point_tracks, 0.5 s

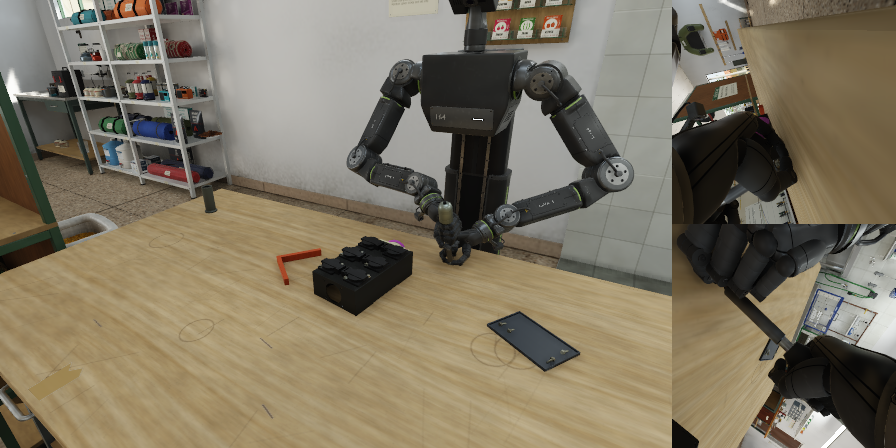R 265 57 986, -36 76 -54, 93 21 -32, 0, tips 30 53 86, 16 30 59, 4 26 63, -8 22 59, -18 23 58. L 312 112 1090, -46 79 -40, 82 21 -54, 0, tips 16 -34 90, 16 -44 91, 5 -38 53, -8 -36 47, -18 -35 43. Base. Camera 577, -5 -91 -42
0: (451.2, 210.0, 1.051)
1: (437.5, 245.0, 0.989)
2: (445.7, 246.8, 0.983)
3: (0.030, 0.053, 0.086)
4: (0.016, 0.030, 0.059)
5: (0.004, 0.026, 0.063)
6: (-0.008, 0.022, 0.059)
7: (-0.018, 0.023, 0.058)
10: (463.0, 228.8, 1.138)
11: (451.9, 264.6, 1.084)
12: (444.9, 262.7, 1.095)
13: (0.016, -0.034, 0.090)
14: (0.016, -0.044, 0.091)
15: (0.005, -0.038, 0.053)
16: (-0.008, -0.036, 0.047)
17: (-0.018, -0.035, 0.043)
base: (0.000, 0.000, 0.000)

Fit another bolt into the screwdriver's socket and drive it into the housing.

0: (450.7, 210.5, 1.054)
1: (436.9, 245.0, 0.992)
2: (445.0, 246.9, 0.985)
3: (0.029, 0.055, 0.085)
4: (0.016, 0.038, 0.047)
5: (0.005, 0.038, 0.046)
6: (-0.009, 0.037, 0.046)
7: (-0.019, 0.034, 0.036)
10: (462.9, 228.9, 1.138)
11: (451.8, 264.7, 1.084)
12: (444.8, 262.7, 1.095)
13: (0.016, -0.039, 0.087)
14: (0.017, -0.040, 0.089)
15: (0.005, -0.038, 0.052)
16: (-0.008, -0.036, 0.048)
17: (-0.018, -0.035, 0.044)
